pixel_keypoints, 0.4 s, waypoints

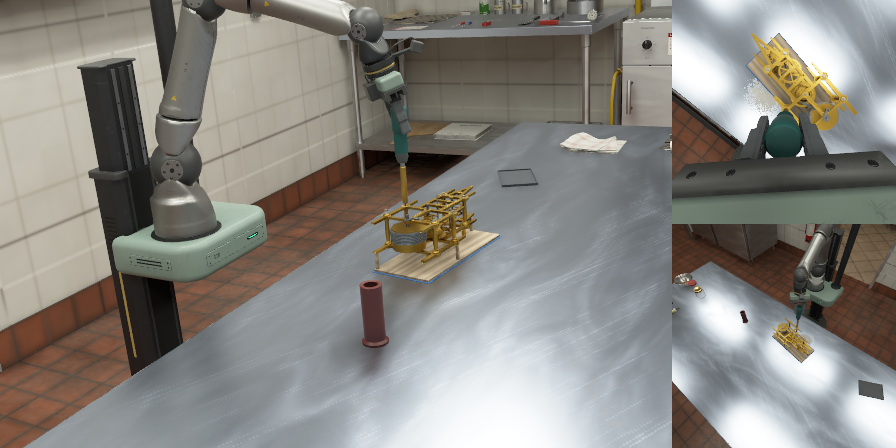R 139 -208 1805, 36 86 35, 23 28 -93, 35. Base. Camera 1443, -9 -94 -32

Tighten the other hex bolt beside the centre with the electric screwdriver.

R546279501561353499568359504 B500500500
